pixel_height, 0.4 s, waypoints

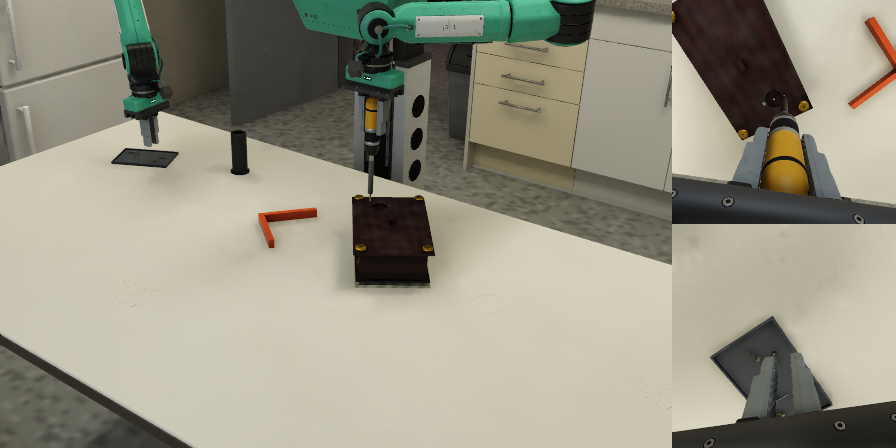R -459 789 2015, 3 100 -1, -54 1 -84, 14. L 79 603 1625, -1 100 0, -80 0 60, 30. Base. Camera 860, 0 45 89, 100 -1 0

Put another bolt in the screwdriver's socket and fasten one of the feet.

R149148038501501503500 L372125257500500500490 B500500500
